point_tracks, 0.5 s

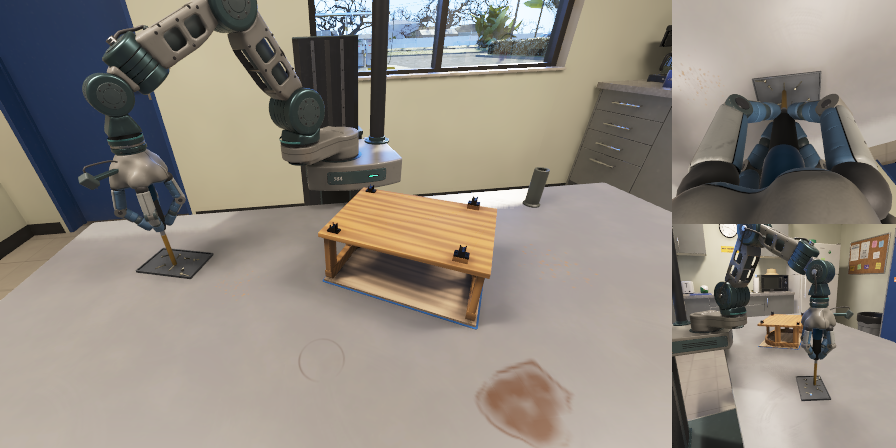R -394 -6 673, 4 86 51, -45 -44 78, 19, tips 0 -19 155, 20 0 155, 0 19 155, -19 0 155. Base. Camera 448, -4 -86 -51
0: (137.1, 168.9, 0.612)
1: (157.1, 224.3, 0.657)
2: (157.2, 216.7, 0.688)
3: (0.000, -0.019, 0.155)
4: (0.020, 0.000, 0.155)
5: (0.000, 0.019, 0.155)
6: (-0.019, 0.000, 0.155)
base: (0.000, 0.000, 0.000)

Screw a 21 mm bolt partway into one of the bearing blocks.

0: (125.0, 167.1, 0.627)
1: (142.9, 220.3, 0.678)
2: (148.0, 215.1, 0.699)
3: (0.001, 0.001, 0.144)
4: (-0.015, 0.000, 0.129)
5: (0.005, -0.012, 0.135)
6: (0.015, 0.000, 0.130)
